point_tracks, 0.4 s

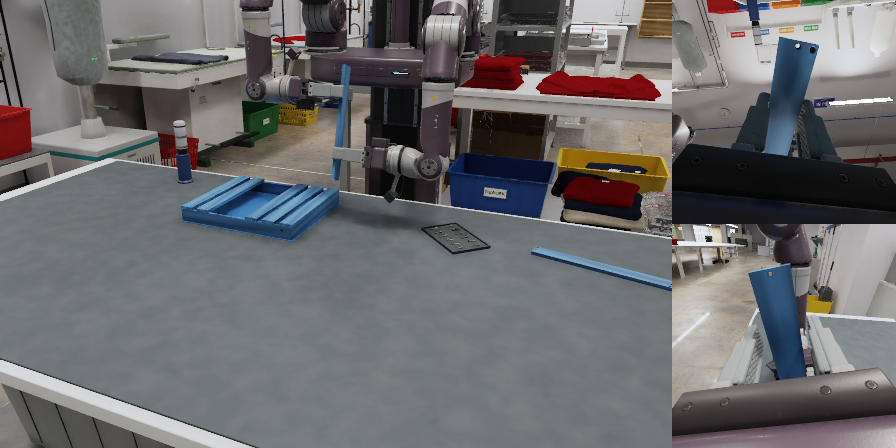R 18 -309 1338, 92 15 -36, -38 10 -92, 50. L 12 -168 1355, -92 -15 36, -38 10 -92, 32. Base. Camera 532, 0 -92 -38
0: (296.9, 88.9, 1.382)
1: (347.8, 93.7, 1.370)
2: (336.9, 90.4, 1.306)
10: (387.9, 158.3, 1.312)
11: (336.0, 152.5, 1.332)
12: (343.9, 152.8, 1.379)
base: (0.000, 0.000, 0.000)

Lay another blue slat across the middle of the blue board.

0: (297.1, 88.9, 1.382)
1: (345.8, 93.0, 1.357)
2: (339.3, 91.0, 1.319)
10: (387.8, 158.2, 1.312)
11: (336.7, 152.5, 1.336)
12: (343.1, 152.7, 1.375)
